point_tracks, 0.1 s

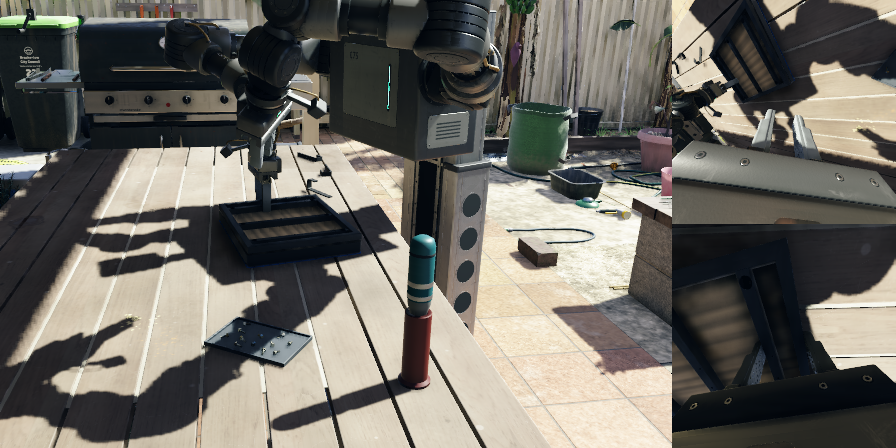R -180 -52 1601, -2 94 34, -35 -32 88, 53. L -131 -122 1135, -15 63 76, -40 67 -63, 26. Base. Camera 543, 2 -94 -34
0: (261.1, 154.5, 1.560)
1: (266.0, 206.4, 1.569)
2: (258.5, 197.7, 1.633)
10: (265.1, 100.7, 1.044)
11: (254.2, 161.5, 1.121)
12: (266.5, 145.9, 1.150)
base: (0.000, 0.000, 0.000)

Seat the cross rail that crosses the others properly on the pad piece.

0: (260.6, 154.8, 1.562)
1: (265.4, 206.0, 1.573)
2: (259.0, 198.9, 1.629)
10: (265.4, 100.5, 1.044)
11: (254.5, 161.4, 1.121)
12: (266.8, 145.8, 1.150)
